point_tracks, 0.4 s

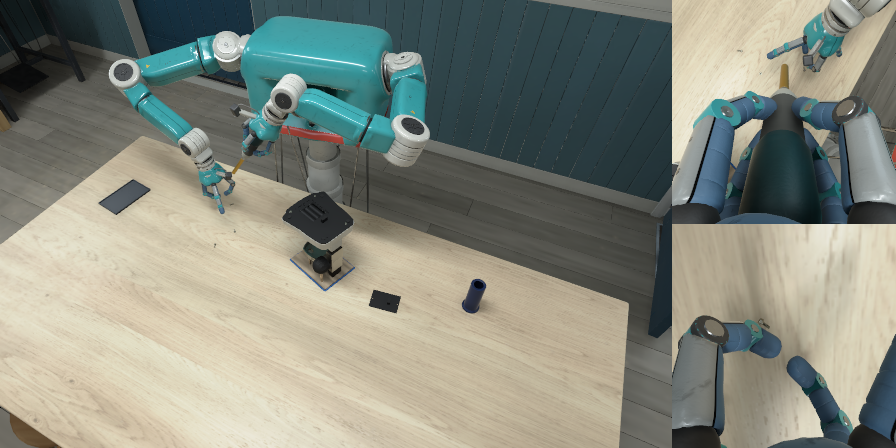R -373 -92 1471, 23 70 67, -95 31 0, 11, tips 0 -12 111, 96 0 108, 0 13 111, -96 0 108. L -223 -205 1173, -54 44 72, -65 -76 -2, 22, tips 0 17 123, 16 0 123, 0 -19 122, -18 0 122. Base. Camera 1079, -1 -67 -74
0: (206.7, 166.6, 1.390)
1: (226.7, 193.7, 1.470)
2: (217.7, 196.7, 1.471)
3: (0.000, -0.012, 0.111)
4: (0.096, 0.000, 0.108)
5: (0.000, 0.013, 0.111)
6: (-0.096, 0.000, 0.108)
10: (270.4, 117.3, 1.087)
11: (245.2, 138.9, 1.173)
12: (255.7, 151.2, 1.174)
13: (0.000, 0.017, 0.123)
14: (0.016, 0.000, 0.123)
15: (0.000, -0.019, 0.122)
16: (-0.018, 0.000, 0.122)
base: (0.000, 0.000, 0.000)

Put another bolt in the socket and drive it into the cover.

0: (212.4, 167.0, 1.401)
1: (227.2, 192.3, 1.494)
2: (221.0, 198.0, 1.477)
3: (0.000, -0.012, 0.110)
6: (-0.096, 0.000, 0.109)
10: (270.5, 117.2, 1.087)
11: (247.1, 141.0, 1.172)
12: (253.9, 149.0, 1.173)
13: (0.000, -0.005, 0.110)
14: (-0.016, -0.005, 0.100)
15: (0.002, 0.014, 0.099)
16: (0.010, -0.005, 0.104)
